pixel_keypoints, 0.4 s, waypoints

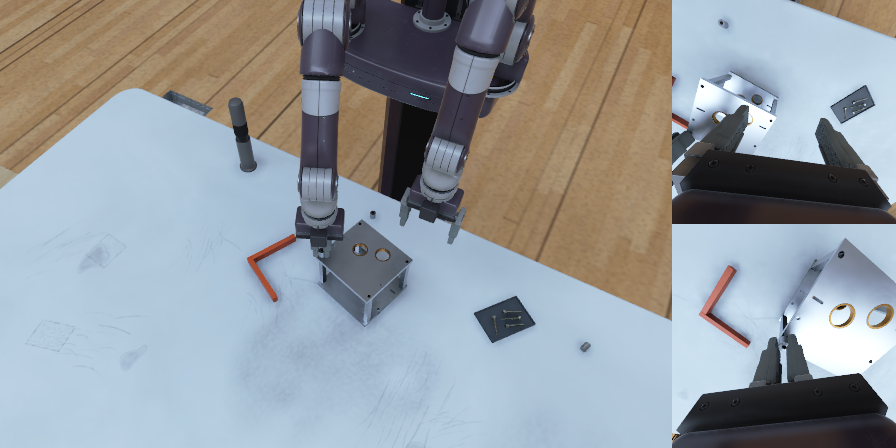R -31 54 1132, 1 57 82, 100 5 -5, 13. L 192 6 1093, 0 58 82, 90 35 -25, 94. Base. Camera 1863, 0 -58 -81

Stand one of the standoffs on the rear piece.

R483488503479536503491538503 L599449500616518500565489500 B500501500
